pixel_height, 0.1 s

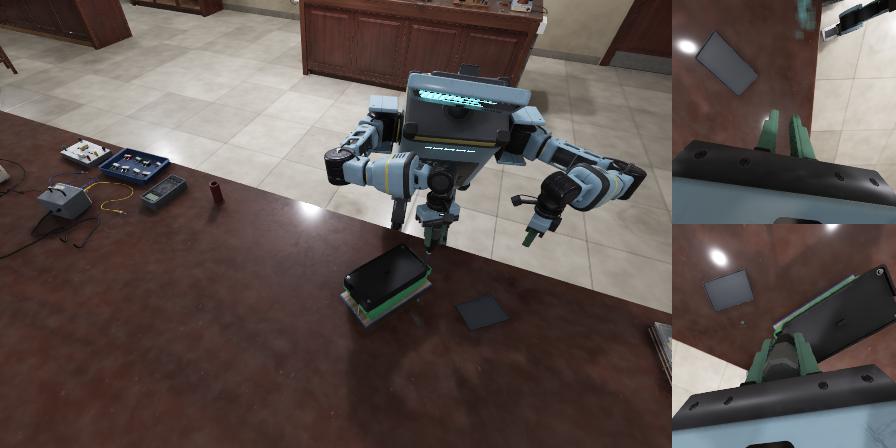R 300 760 672, 6 98 -21, -97 0 -25, 29. L 607 789 702, 0 100 -1, 61 0 79, 16. Base. Camera 1009, 1 72 70, 100 -1 0

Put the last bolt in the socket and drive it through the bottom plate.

R432241243500500500490 L527240220500500500500
